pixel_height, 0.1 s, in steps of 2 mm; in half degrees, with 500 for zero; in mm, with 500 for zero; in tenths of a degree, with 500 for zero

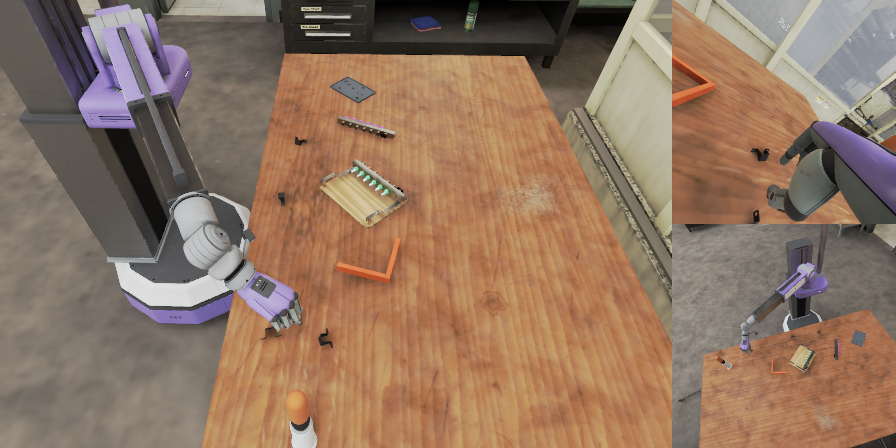R -101 817 459, 17 98 -7, 89 -19 -42, 14, tips 15 24 122, 15 70 123, 6 36 87, -9 31 79, -18 32 71. Base. Camera 1655, 0 75 66, 100 0 0

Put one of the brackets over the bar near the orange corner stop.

R294318418510514493501t500500500i500500500m500500500r500500500l500500501
